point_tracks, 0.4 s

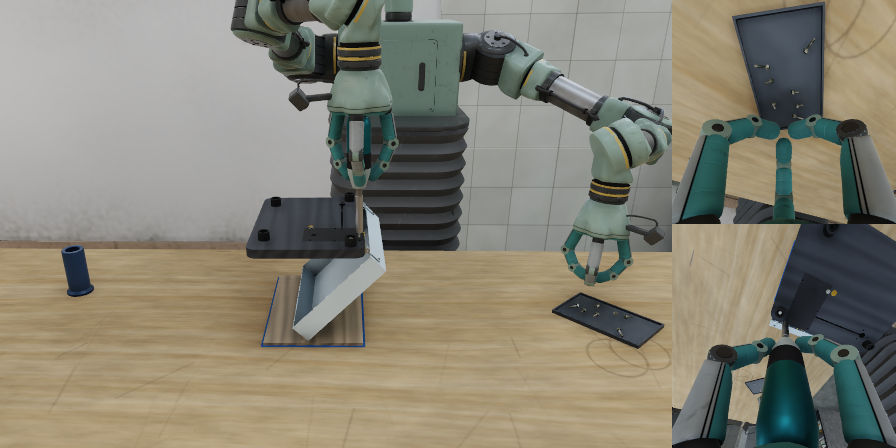R 37 -75 829, 3 93 38, 17 -38 91, 23, tips 0 -19 146, 19 12 146, -14 8 146. L 444 101 989, -5 95 32, -47 26 -84, 12, tips 0 14 133, 12 -7 132, -12 -7 132. Base. Camera 515, -1 -93 -37
0: (359.0, 88.5, 0.784)
1: (358.6, 176.2, 0.809)
2: (362.3, 167.7, 0.848)
3: (0.000, -0.019, 0.146)
4: (0.019, 0.012, 0.146)
5: (-0.014, 0.008, 0.146)
10: (602.9, 215.2, 0.951)
11: (588.4, 283.7, 0.976)
12: (590.1, 277.5, 1.003)
13: (0.000, 0.014, 0.133)
14: (0.012, -0.007, 0.132)
15: (-0.012, -0.007, 0.132)
base: (0.000, 0.000, 0.000)

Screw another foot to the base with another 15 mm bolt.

0: (359.0, 87.8, 0.783)
1: (359.3, 174.0, 0.816)
2: (361.6, 168.4, 0.841)
3: (0.000, 0.006, 0.131)
4: (-0.014, -0.008, 0.121)
5: (0.016, -0.009, 0.123)
10: (605.6, 234.3, 0.957)
11: (593.8, 301.1, 0.988)
12: (594.2, 293.1, 1.014)
